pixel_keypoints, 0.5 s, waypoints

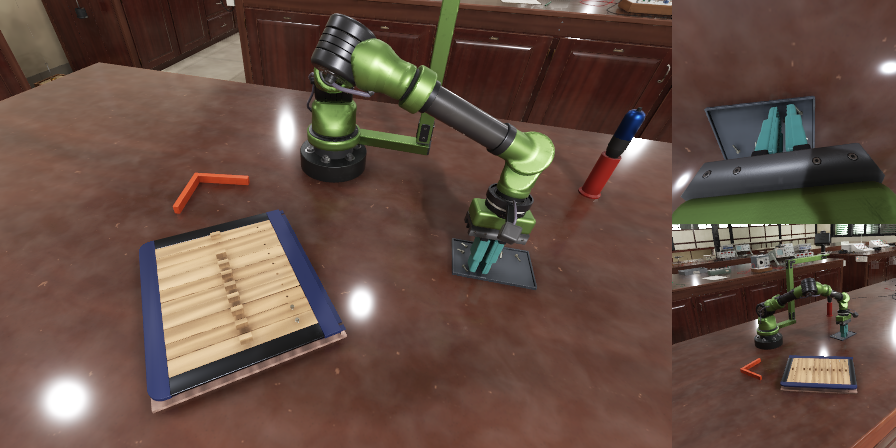R 264 73 666, -11 80 59, -98 -17 5, 11. Camera 508, 2 -75 -66

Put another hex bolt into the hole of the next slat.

R664480505645561504635558504
